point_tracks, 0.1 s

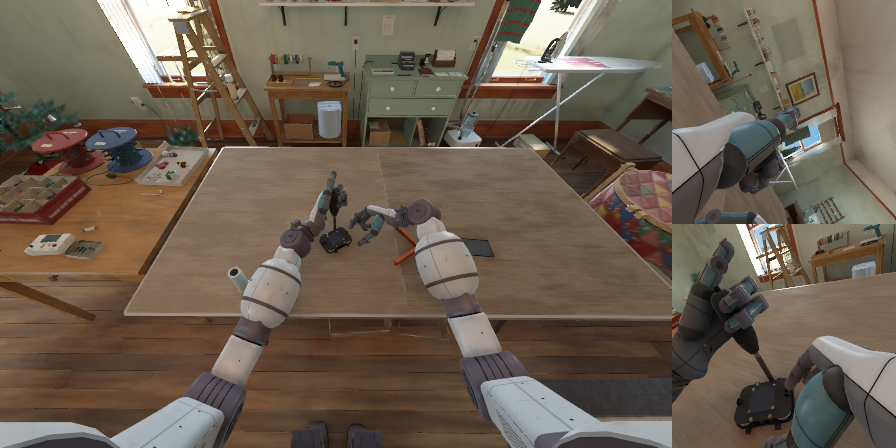R 77 34 841, -67 67 31, -31 -64 70, 46, tips 22 12 152, 22 103 153, 8 55 93. L 61 -96 763, 96 -25 -10, 14 79 -59, 0, tips 87 -116 98, 31 -54 99, 7 -47 88. Base. Head 0 50. Camera 1491, 0 -64 -77
0: (379.0, 210.2, 0.803)
1: (358.9, 238.2, 0.818)
2: (352.3, 226.4, 0.864)
3: (0.022, 0.012, 0.152)
4: (0.022, 0.103, 0.153)
5: (0.008, 0.055, 0.093)
10: (319.2, 204.0, 0.775)
11: (353.5, 197.1, 0.757)
12: (352.3, 192.8, 0.769)
13: (0.087, -0.116, 0.098)
14: (0.031, -0.054, 0.099)
15: (0.007, -0.047, 0.088)
base: (0.000, 0.000, 0.000)
head: (0.000, 0.874)

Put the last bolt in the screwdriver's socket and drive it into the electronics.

0: (379.0, 210.1, 0.803)
1: (358.9, 238.2, 0.817)
2: (352.3, 226.4, 0.864)
3: (0.021, 0.012, 0.151)
4: (0.022, 0.104, 0.153)
10: (318.8, 203.9, 0.775)
11: (353.1, 197.1, 0.758)
12: (352.0, 192.9, 0.770)
13: (0.083, -0.118, 0.099)
14: (0.032, -0.054, 0.094)
15: (0.008, -0.049, 0.083)
head: (0.002, 0.876)
